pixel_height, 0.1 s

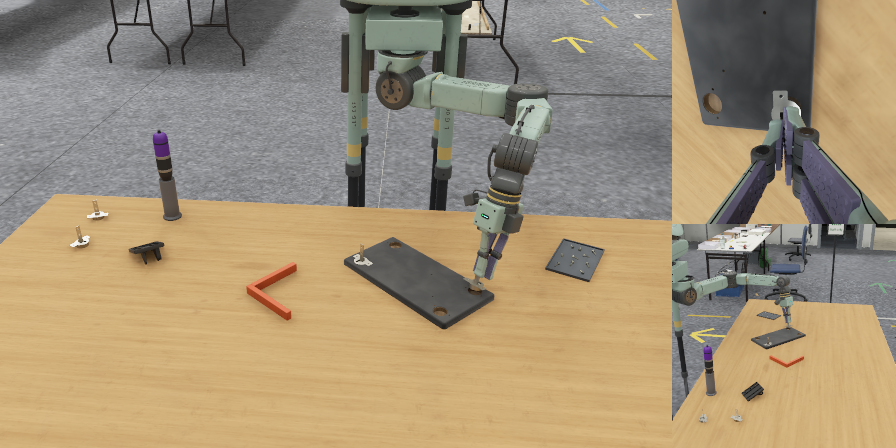R 294 719 1066, -19 97 -15, 76 24 60, 0. Base. Camera 788, 0 50 87, 100 1 0

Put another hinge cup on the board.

R481270064
